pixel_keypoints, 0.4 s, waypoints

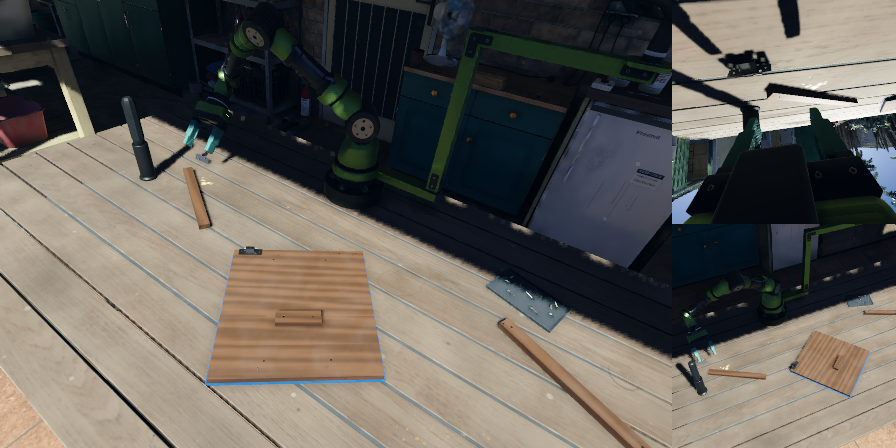R -395 -228 1069, -37 92 -10, 89 33 -31, 68. Camera 593, 8 -78 -62

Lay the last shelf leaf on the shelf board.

R384334550354376544375389542
